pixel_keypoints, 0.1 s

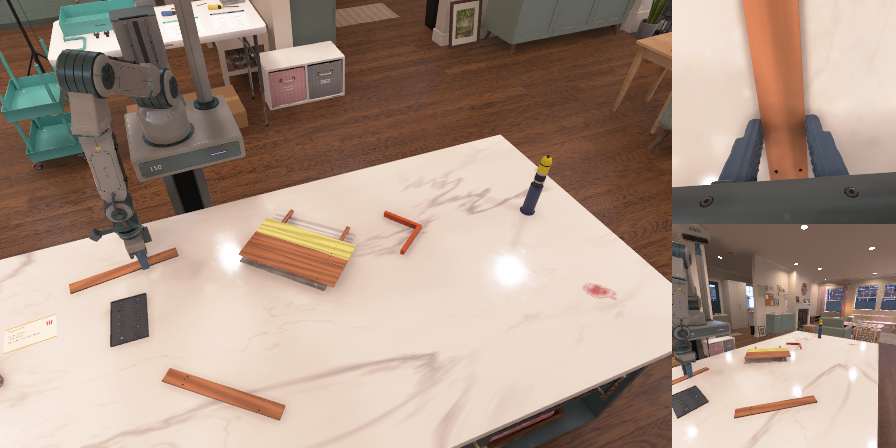R -580 110 1365, 1 71 70, -46 -62 63, 35. Base. Camera 1047, -1 -71 -70

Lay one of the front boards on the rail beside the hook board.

R295509497309559500307544495 B500500500
